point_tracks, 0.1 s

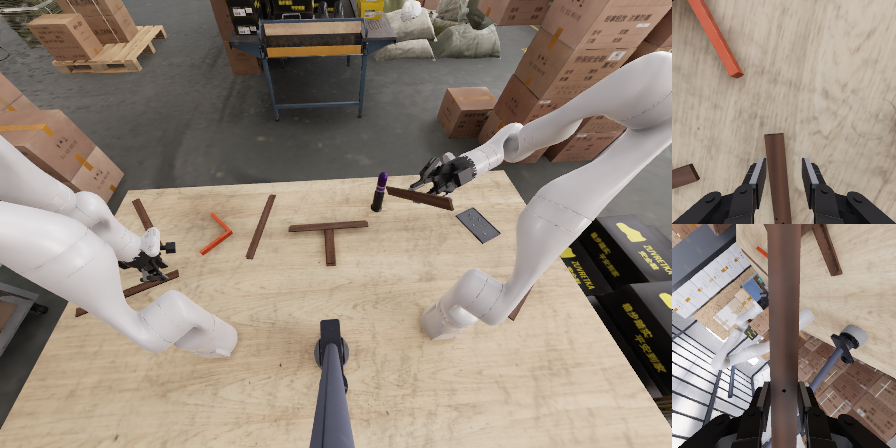R 225 -86 655, -88 46 -10, 41 86 30, 28. L -566 149 791, 0 56 83, 36 78 -52, 38. Camera 814, 0 -56 -83
0: (456.4, 171.4, 0.667)
1: (416.3, 182.8, 0.647)
2: (421.7, 198.8, 0.662)
10: (134.8, 252.2, 0.692)
11: (159.8, 277.1, 0.776)
12: (160.0, 261.4, 0.806)

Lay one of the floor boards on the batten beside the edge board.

0: (456.4, 171.3, 0.667)
1: (416.8, 184.5, 0.649)
2: (421.1, 197.2, 0.660)
10: (113.4, 258.7, 0.681)
11: (141.2, 283.5, 0.765)
12: (141.7, 267.6, 0.795)
